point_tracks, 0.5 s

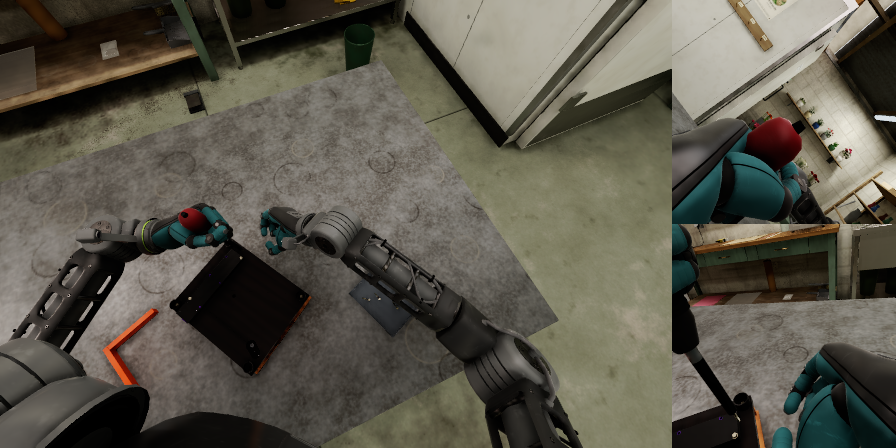R -163 41 650, -57 58 58, -40 -82 41, 7, tips 18 32 106, 18 63 107, 6 43 74, -10 40 66. L -180 38 469, 82 51 -25, -56 80 -22, 0, tips 35 -64 103, 20 -39 67, 6 -38 66, -10 -35 61. Base. Camera 737, 0 -36 -93
0: (289.4, 209.2, 0.580)
1: (266.3, 245.4, 0.645)
2: (262.9, 235.8, 0.656)
3: (0.018, 0.032, 0.106)
4: (0.018, 0.063, 0.107)
5: (0.006, 0.043, 0.074)
6: (-0.010, 0.040, 0.066)
10: (177.8, 210.2, 0.499)
11: (223.1, 250.9, 0.466)
12: (230.8, 241.0, 0.471)
13: (0.035, -0.064, 0.103)
14: (0.020, -0.039, 0.067)
15: (0.006, -0.038, 0.066)
16: (-0.010, -0.035, 0.061)
base: (0.000, 0.000, 0.000)

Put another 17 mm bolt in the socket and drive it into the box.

0: (260.0, 225.8, 0.574)
1: (246.4, 253.7, 0.659)
2: (244.5, 243.4, 0.668)
3: (0.018, 0.031, 0.106)
10: (161.9, 215.0, 0.521)
11: (207.5, 252.0, 0.493)
12: (214.9, 242.6, 0.499)
13: (0.034, -0.066, 0.102)
14: (0.022, -0.047, 0.058)
15: (0.006, -0.044, 0.058)
16: (-0.010, -0.043, 0.055)
